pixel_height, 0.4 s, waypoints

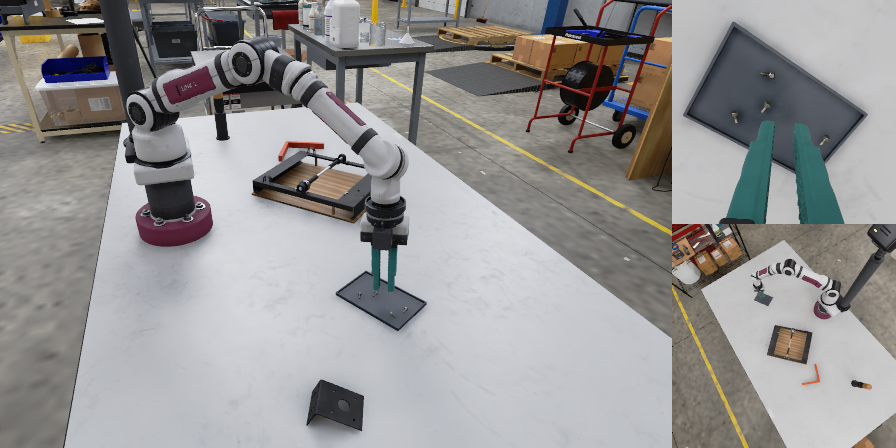R 97 532 664, 5 100 -5, 97 -6 -22, 15. Camera 575, 1 52 86, 100 -1 0

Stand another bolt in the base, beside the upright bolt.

R377277042506557504500
